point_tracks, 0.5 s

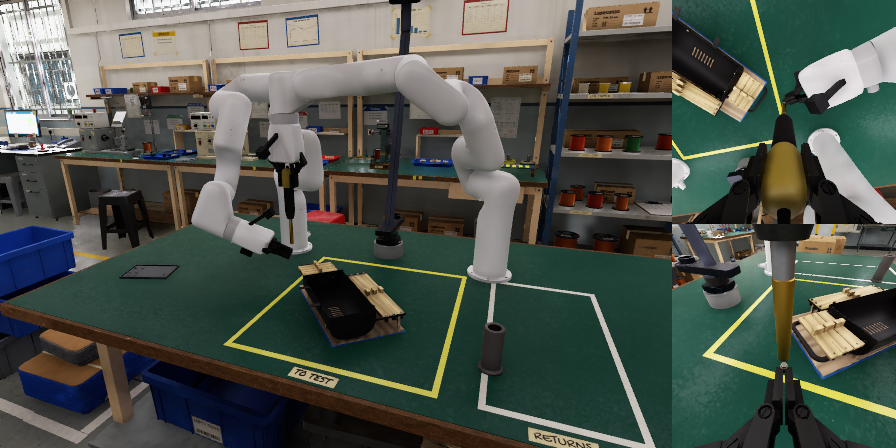R -156 81 1224, 91 40 6, -8 31 -95, 2. L -135 -129 1155, 2 95 30, -82 -16 55, 35. Camera 530, -2 -95 -30
0: (245.5, 233.9, 1.217)
1: (283.4, 248.7, 1.234)
2: (281.9, 251.4, 1.213)
10: (284.8, 133.8, 1.119)
11: (280.0, 176.3, 1.170)
12: (294.6, 178.1, 1.140)

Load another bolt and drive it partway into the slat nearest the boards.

0: (245.5, 233.9, 1.217)
1: (283.3, 248.8, 1.233)
2: (282.0, 251.3, 1.214)
10: (284.7, 137.2, 1.121)
11: (284.4, 180.0, 1.163)
12: (289.7, 180.7, 1.152)
